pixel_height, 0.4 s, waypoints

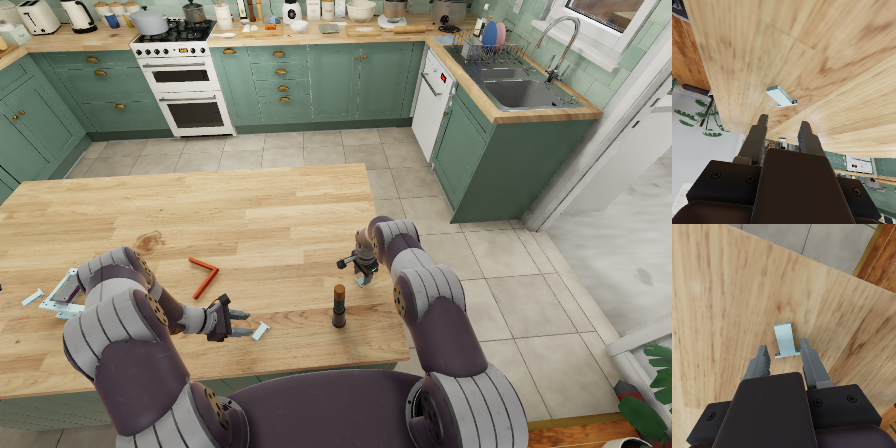R 99 928 535, 0 100 0, 56 0 -83, 44. L -280 891 341, 60 76 23, -36 0 93, 44. Base. Camera 962, 0 76 64, 100 0 0

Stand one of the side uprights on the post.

R362275032500500500497 L245323071500500500500 B500499500
